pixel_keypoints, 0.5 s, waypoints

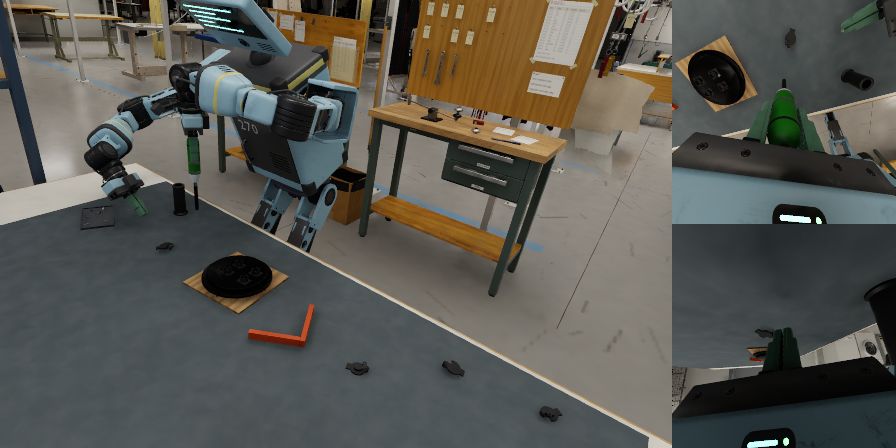R -608 -38 1321, 55 82 14, 29 -35 89, 2. L -397 -192 1170, -9 88 47, -37 -47 80, 33. Base. Camera 1466, 10 -88 -47

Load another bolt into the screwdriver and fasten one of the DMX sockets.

R314455496343486474346484467 L355331500358393489358397511
